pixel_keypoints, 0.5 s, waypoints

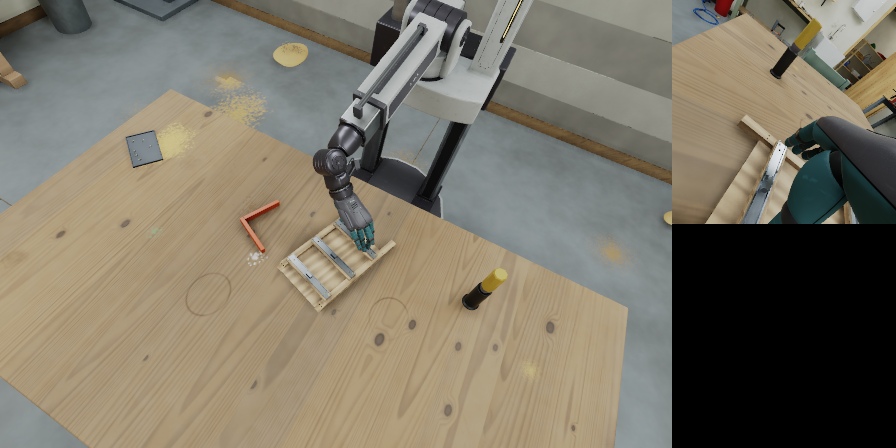R 59 20 1035, -6 57 82, 68 62 -38, 93, tips 15 -10 122, 21 103 119, 4 105 123, -12 105 120, -29 102 98. Base. Camera 943, 7 -54 -84

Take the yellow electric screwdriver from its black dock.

R544475439519485446548526462t500500500i500500500m500500500r500500500l500500500 B500500500
